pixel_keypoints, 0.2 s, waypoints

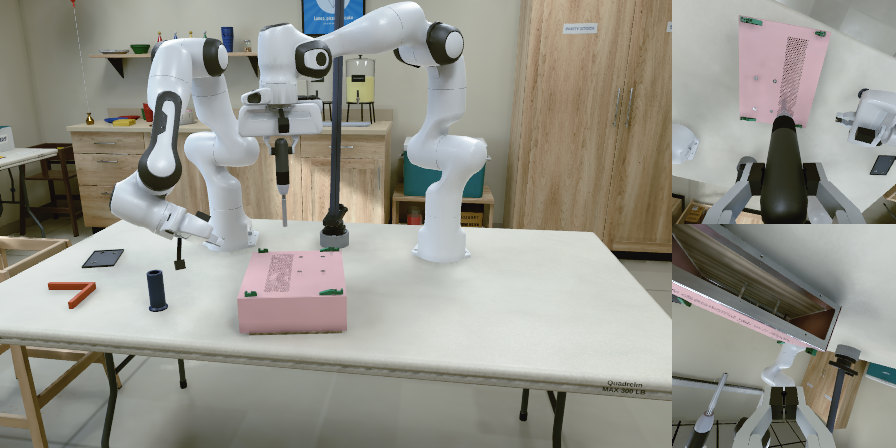R -309 47 1428, 86 41 29, -36 11 92, 2. L -132 -180 1318, 2 96 27, -98 7 -17, 32. Camera 617, -1 -96 -29

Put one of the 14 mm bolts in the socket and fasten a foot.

R351501490397523490396523486 L442311500441387502449387498
